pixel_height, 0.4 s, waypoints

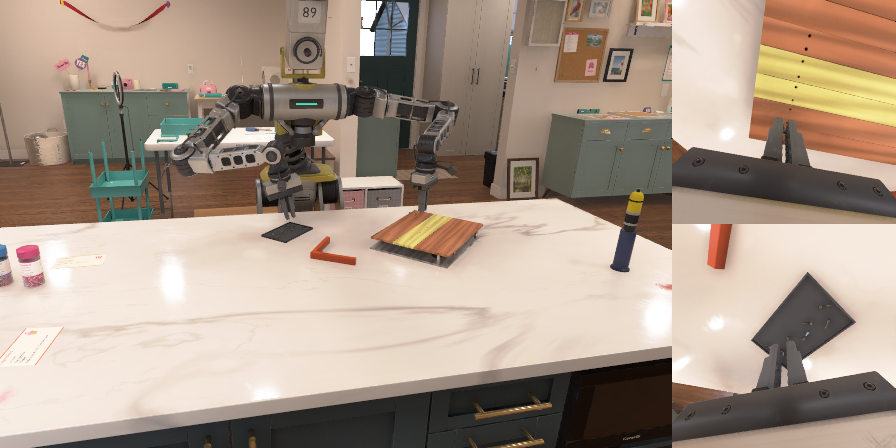R -137 497 1457, 20 97 13, -90 23 -36, 9. L 296 487 1527, 0 100 0, -55 0 -84, 6. Base. Camera 559, 1 34 94, 100 -2 0

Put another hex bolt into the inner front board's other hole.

R273221040490540525501 L422206072500500500494 B500500500
